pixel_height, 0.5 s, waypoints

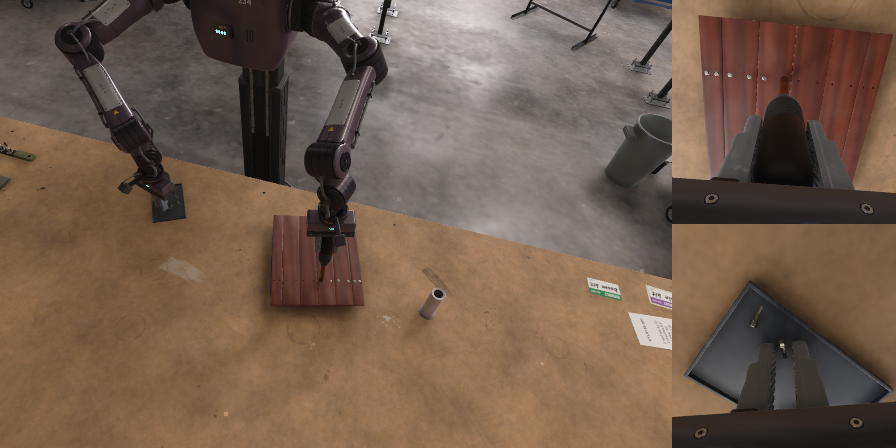R -417 1021 858, 0 100 0, -87 0 50, 13. L 82 842 613, 1 100 0, -100 1 -7, 33. Base. Camera 1038, 10 77 63, 99 -12 0

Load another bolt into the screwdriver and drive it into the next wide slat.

R160202027500500500496 L325248190500500501467 B500500500
